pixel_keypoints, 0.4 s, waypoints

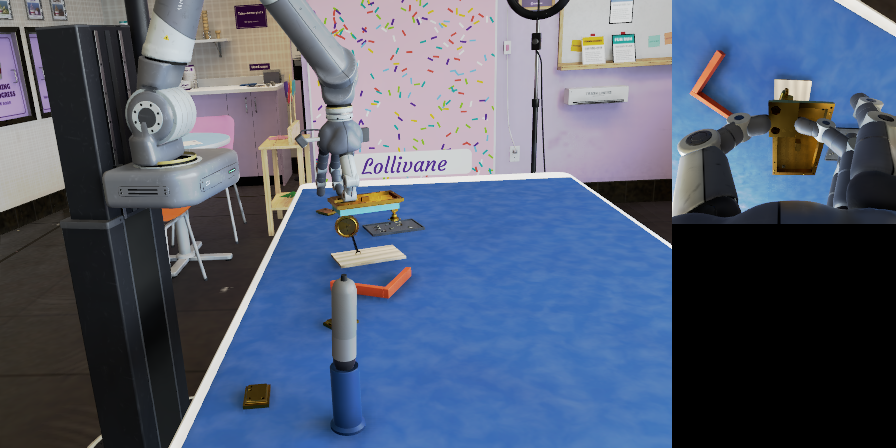R 17 -62 1409, 5 95 30, -26 -28 92, 29, tips 0 -29 158, 30 95 176, 0 24 161, -30 105 172. Base. Camera 504, -6 -96 -28

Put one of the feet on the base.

R505383501509463506505458496t500506497i500500500m500489495r500503497
